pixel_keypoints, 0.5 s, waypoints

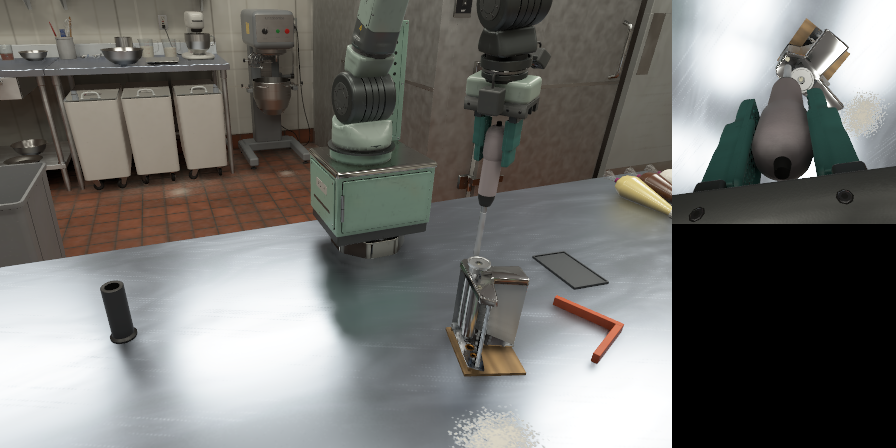R 253 -112 722, 7 84 54, 75 31 -58, 35. Camera 579, 1 -90 -44

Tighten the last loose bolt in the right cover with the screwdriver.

R668283508652393494665397521
